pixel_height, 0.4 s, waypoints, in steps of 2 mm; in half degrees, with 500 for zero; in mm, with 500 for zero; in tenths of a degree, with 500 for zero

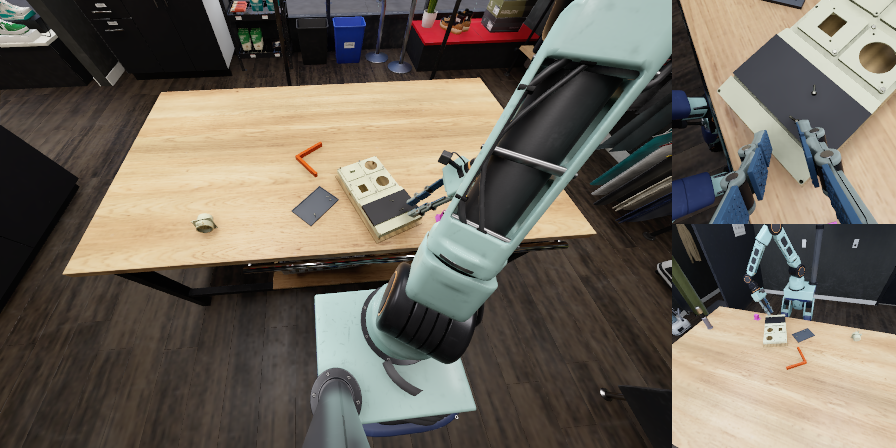R 242 567 390, -51 86 6, 9 -2 100, 31. Base. Camera 1427, 0 87 50, 100 0 0

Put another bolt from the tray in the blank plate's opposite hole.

R401196427512538550500 B500500500
